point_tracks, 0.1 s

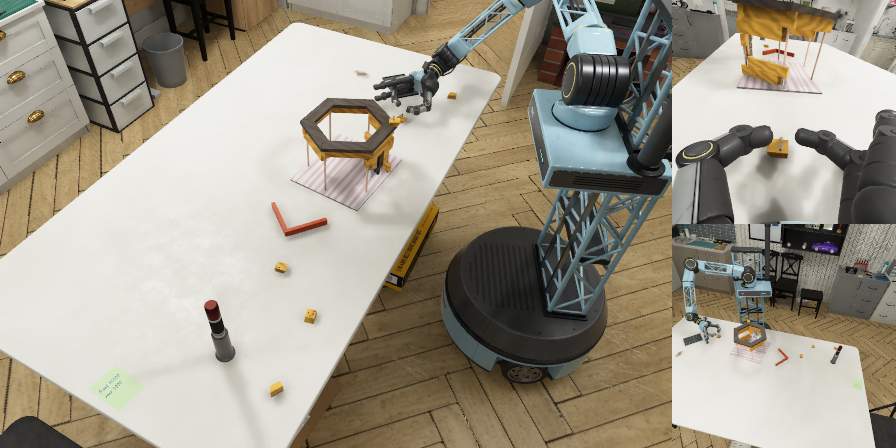R 239 -416 1888, -62 74 -28, -78 -51 37, 26, tips 0 -26 158, 30 119 162, 0 24 161, -30 118 163. Base. Camera 1154, 0 -68 -73
0: (420.9, 84.4, 1.921)
1: (407.1, 109.5, 1.879)
2: (396.5, 104.0, 1.896)
3: (0.000, -0.026, 0.158)
4: (0.030, 0.119, 0.162)
5: (0.000, 0.024, 0.161)
6: (-0.030, 0.118, 0.163)
base: (0.000, 0.000, 0.000)

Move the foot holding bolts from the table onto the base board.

0: (421.0, 77.5, 1.889)
1: (408.8, 107.5, 1.868)
2: (395.7, 100.8, 1.888)
3: (0.000, -0.031, 0.159)
4: (0.030, 0.124, 0.157)
5: (0.000, 0.028, 0.161)
6: (-0.030, 0.124, 0.158)
